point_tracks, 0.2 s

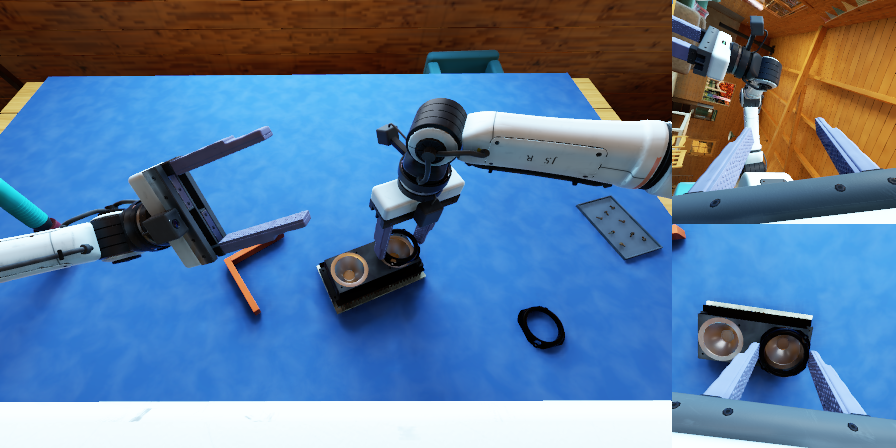R 118 35 599, 0 55 83, 92 -32 22, 72. L -63 -47 357, 91 -25 -34, -37 -85 -36, 91. Base. Head 0 56. Camera 601, 0 -56 -83
0: (412.1, 202.5, 0.499)
1: (376.6, 250.5, 0.589)
2: (420.6, 233.8, 0.609)
10: (195.4, 208.7, 0.399)
11: (254.8, 131.7, 0.337)
12: (298.9, 222.8, 0.377)
base: (0.000, 0.000, 0.000)
head: (-0.002, 0.977)

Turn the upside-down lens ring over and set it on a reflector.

0: (410.6, 204.2, 0.504)
1: (376.9, 251.8, 0.594)
2: (418.4, 236.5, 0.613)
10: (195.5, 208.5, 0.399)
11: (254.8, 131.6, 0.337)
12: (298.8, 222.8, 0.377)
